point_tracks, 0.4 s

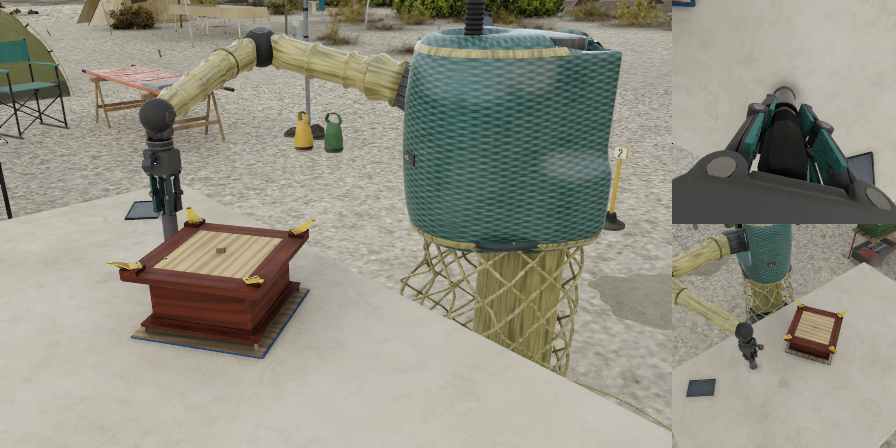R -435 -50 1600, 1 93 37, -87 -17 47, 29. Base. Camera 661, -1 -93 -37
0: (161.3, 158.6, 1.556)
1: (173.7, 205.2, 1.589)
2: (159.6, 202.1, 1.612)
base: (0.000, 0.000, 0.000)

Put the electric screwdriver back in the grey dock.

0: (161.2, 158.9, 1.556)
1: (176.8, 206.1, 1.583)
2: (156.3, 201.7, 1.617)
